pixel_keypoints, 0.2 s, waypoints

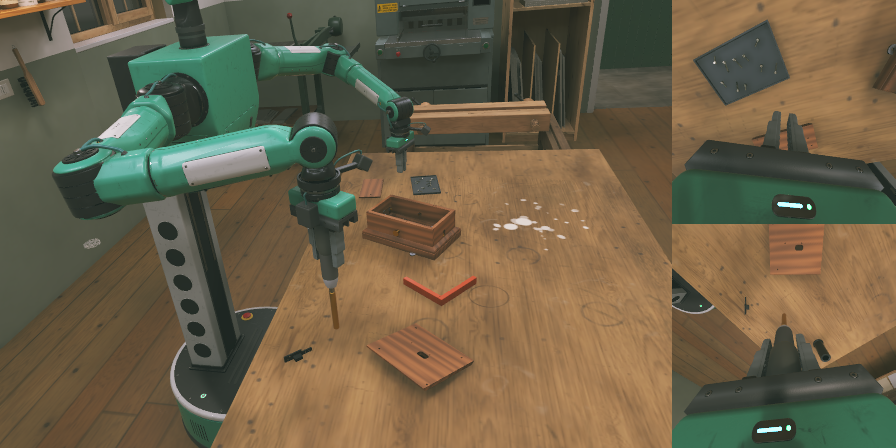R -13 54 886, 10 87 48, 74 26 -62, 35. L 227 -194 1789, 10 87 48, -59 43 -68, 11. Base. Camera 801, -10 -87 -48

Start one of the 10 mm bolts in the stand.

R484450499487542488495547512 L574374511573426511577420511 B500500500
